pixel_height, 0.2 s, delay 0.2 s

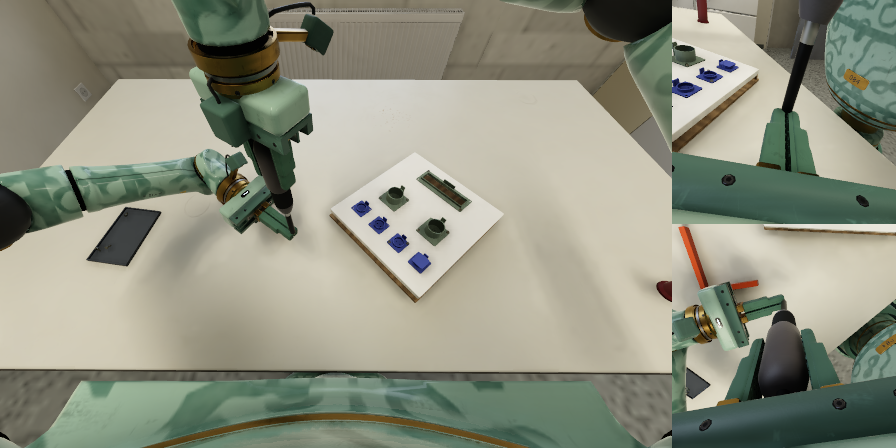R -81 237 229, 0 100 0, 82 0 -57, 34. L -90 405 235, 81 19 -56, -57 0 -82, 2. Base. Head 0 58. Camera 511, 0 85 53, 100 0 0

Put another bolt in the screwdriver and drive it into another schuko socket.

R273171274500500500466 L288231106500500500520 B500500500
